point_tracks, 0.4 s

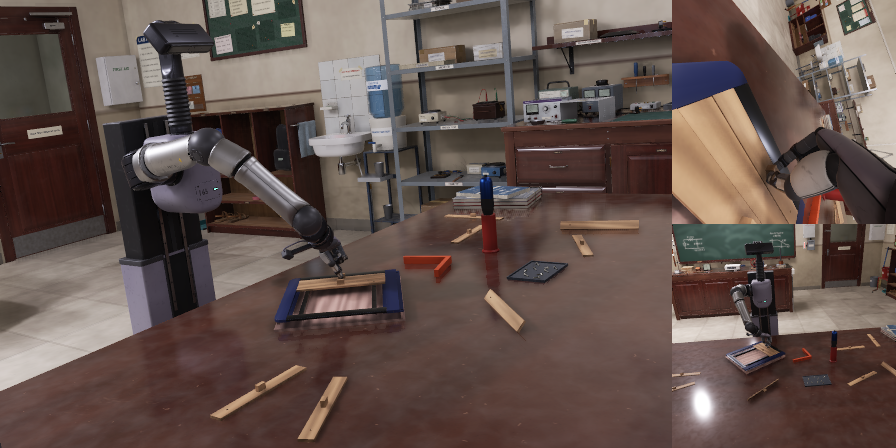R 12 124 1799, 46 87 20, 9 -27 96, 0, tips 13 30 104, 14 44 105, 6 38 53, -8 36 47. Base. Camera 526, -11 -97 -20
0: (317.4, 231.1, 1.776)
1: (339.2, 273.6, 1.790)
2: (339.9, 270.9, 1.809)
3: (0.013, 0.030, 0.104)
4: (0.014, 0.044, 0.105)
5: (0.006, 0.038, 0.053)
6: (-0.008, 0.036, 0.047)
base: (0.000, 0.000, 0.000)

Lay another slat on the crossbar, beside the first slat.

0: (317.3, 231.0, 1.776)
1: (339.1, 273.7, 1.788)
2: (339.9, 270.5, 1.811)
3: (0.013, 0.028, 0.104)
4: (0.013, 0.047, 0.105)
5: (0.006, 0.038, 0.052)
